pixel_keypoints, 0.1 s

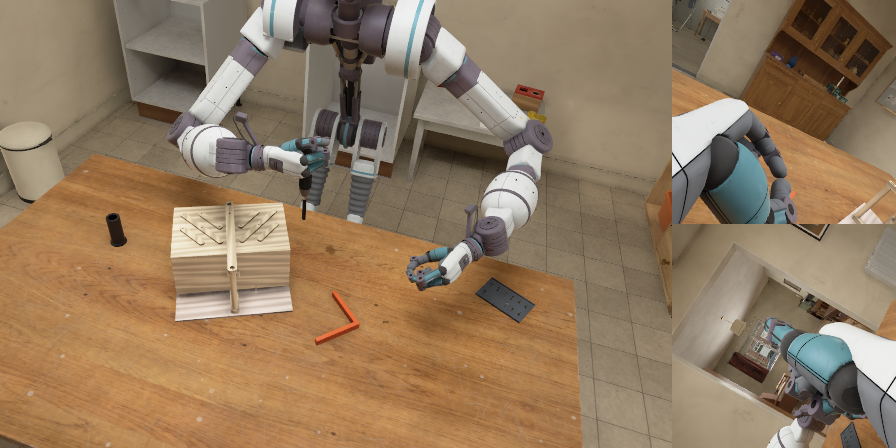R -6 -184 1272, 90 -31 31, 44 59 -68, 0, tips 86 116 98, 32 54 87, 7 47 74. L 183 123 1355, -94 19 28, 13 -58 81, 0, tips 24 -47 133, 27 -70 135, 9 -54 92. Base. Camera 1150, 8 -75 -65

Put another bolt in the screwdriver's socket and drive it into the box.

R429394516475375510477381510t498501501i500501495m500504496 L617553494572569504572577504t500500500i500500500m500500501 B500500500
